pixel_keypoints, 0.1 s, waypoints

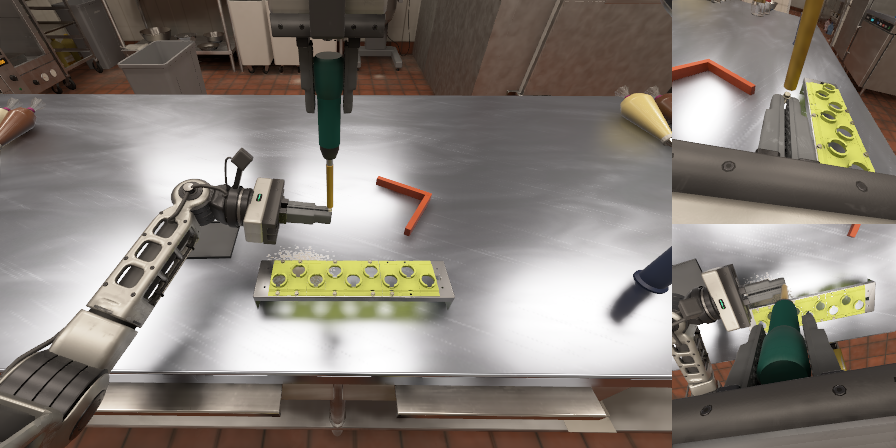R -8 -151 365, -1 69 72, 100 1 0, 34. L -19 -15 499, 99 9 8, 0 71 -71, 2. Base. Head 0 45. Camera 441, 0 -71 -71

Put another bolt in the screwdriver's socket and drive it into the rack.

R490138512474319506510318505 L415475499487494496488477503 B501500500 E499496
